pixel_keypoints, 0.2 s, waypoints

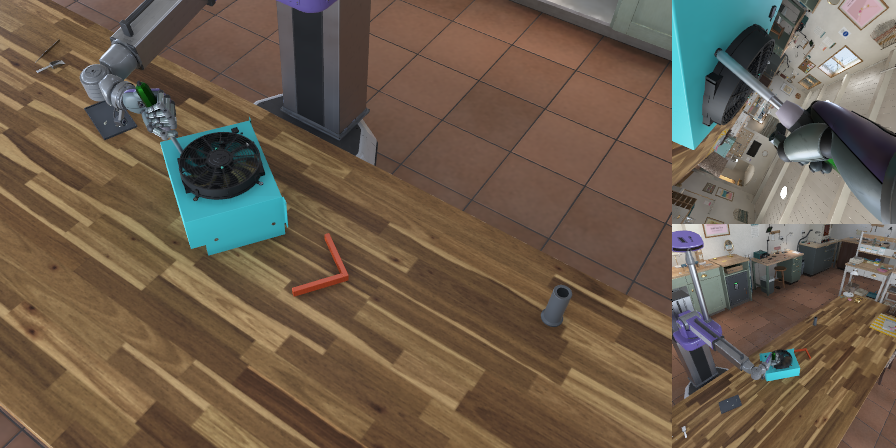R -373 -195 1561, 34 78 -52, 94 -32 14, 0, tips 35 65 101, 19 32 75, 6 29 74, -8 27 69, -18 29 64. Base. Camera 1344, 0 -63 -77

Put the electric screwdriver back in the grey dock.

R319310498326369499335365499t499502499i500499499m500501500r500500499l502501493 B500500500
